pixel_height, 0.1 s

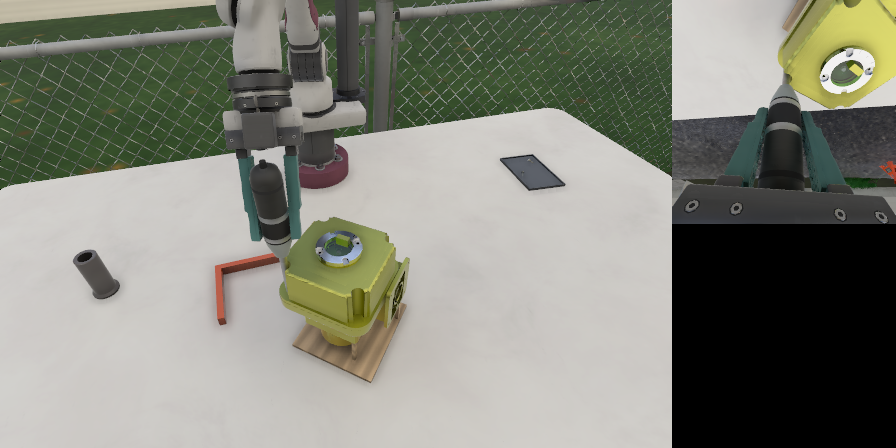R -83 297 338, 2 91 -42, 100 -2 2, 36. Camera 561, -2 65 76, 100 4 0

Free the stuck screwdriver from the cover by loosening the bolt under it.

R274229262500500501464
